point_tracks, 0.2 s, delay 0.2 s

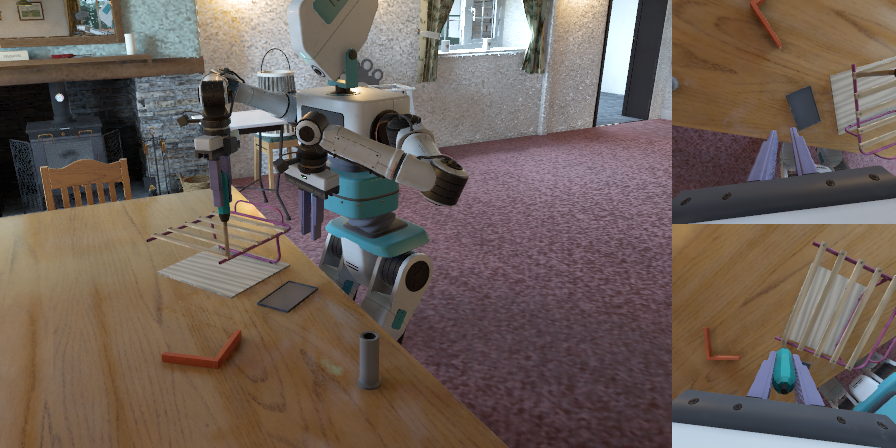R -281 -61 1459, 2 94 35, 36 -33 87, 28. L -59 17 1388, -3 86 51, -74 -37 57, 24. Base. Camera 1477, -2 -94 -35
0: (217.7, 151.2, 1.417)
1: (216.7, 201.4, 1.438)
2: (226.9, 195.7, 1.480)
10: (310.6, 185.1, 1.326)
11: (303.5, 226.9, 1.400)
12: (316.6, 233.9, 1.376)
base: (0.000, 0.000, 0.000)

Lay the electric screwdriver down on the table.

0: (219.2, 134.1, 1.408)
1: (221.4, 183.4, 1.441)
2: (225.3, 181.2, 1.459)
10: (305.0, 193.8, 1.347)
11: (291.7, 223.1, 1.443)
12: (311.2, 232.2, 1.431)
